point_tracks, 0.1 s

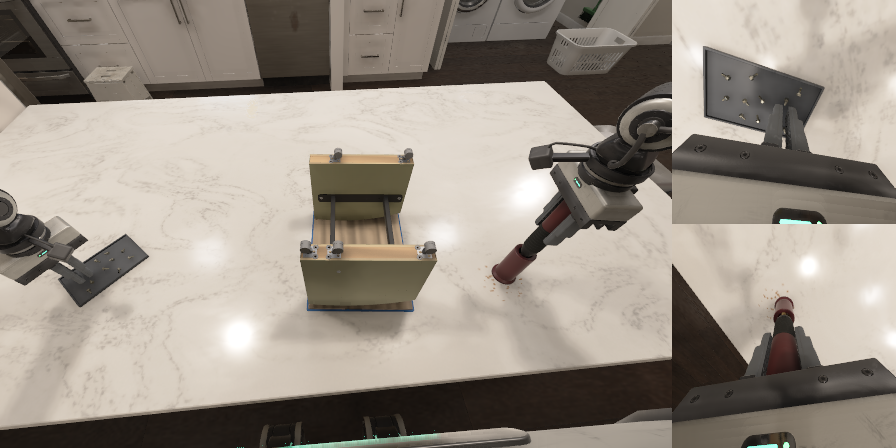R 358 9 475, 0 60 80, 7 -79 60, 30. L -518 102 576, 0 60 80, -54 68 -50, 6. Base. Head -4 53. Camera 1309, 0 -60 -80
0: (602.3, 175.3, 0.379)
1: (554.4, 240.5, 0.460)
2: (543.0, 216.5, 0.490)
10: (29.0, 241.1, 0.480)
11: (73.8, 278.3, 0.570)
12: (86.6, 268.5, 0.583)
base: (0.000, 0.000, 0.000)
head: (-0.069, 0.923)

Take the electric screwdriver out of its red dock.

0: (622.3, 155.7, 0.352)
1: (566.2, 226.1, 0.436)
2: (555.9, 206.4, 0.460)
10: (31.4, 242.7, 0.484)
11: (75.1, 280.0, 0.573)
12: (88.5, 269.3, 0.587)
head: (-0.069, 0.922)
